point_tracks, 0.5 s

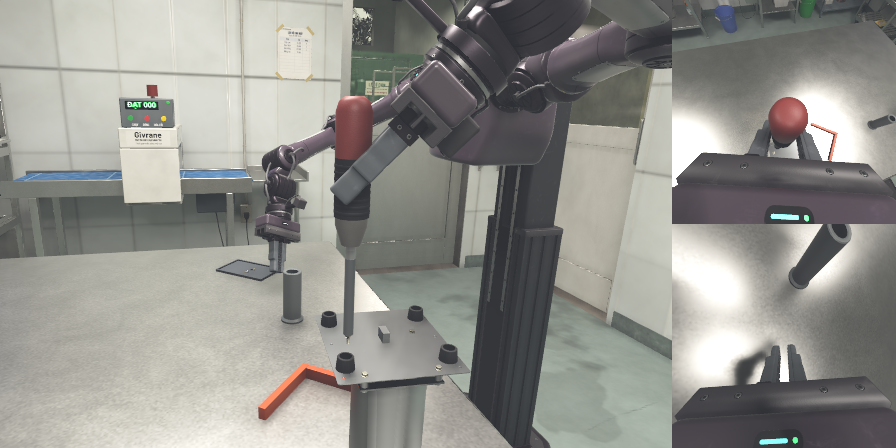R -144 106 1110, 0 96 -30, -67 -22 -71, 10. L 12 -37 415, -69 68 26, 11 -25 96, 33. Base. Camera 447, 3 -97 -25
0: (277.6, 219.4, 1.146)
1: (280.6, 267.4, 1.121)
2: (271.1, 265.5, 1.100)
10: (448.1, 82.9, 0.384)
11: (350.9, 177.8, 0.441)
12: (346.0, 187.6, 0.390)
base: (0.000, 0.000, 0.000)

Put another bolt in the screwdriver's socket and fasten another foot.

0: (269.4, 214.7, 1.158)
1: (270.7, 262.4, 1.143)
2: (258.7, 261.4, 1.137)
10: (448.5, 86.8, 0.380)
11: (348.7, 185.6, 0.419)
12: (347.1, 189.5, 0.400)
